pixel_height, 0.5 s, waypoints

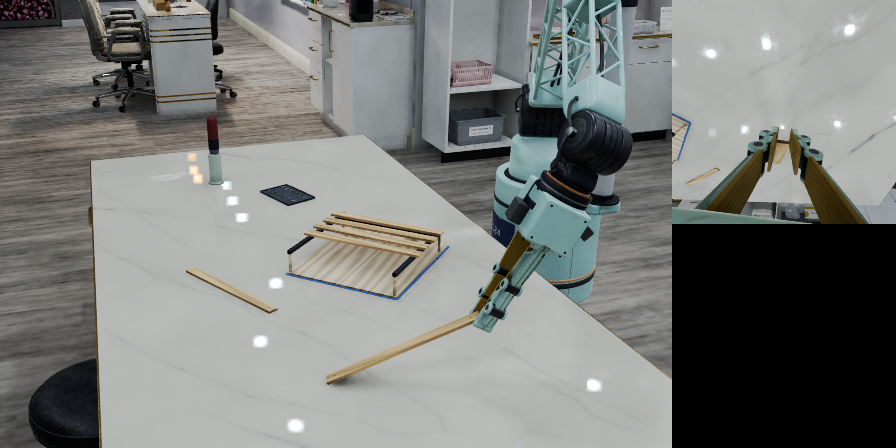R 249 653 1192, -45 89 0, 2 1 -100, 22. Base. Camera 786, 0 38 93, 100 1 0

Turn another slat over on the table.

R491346066500501458492 B500500500
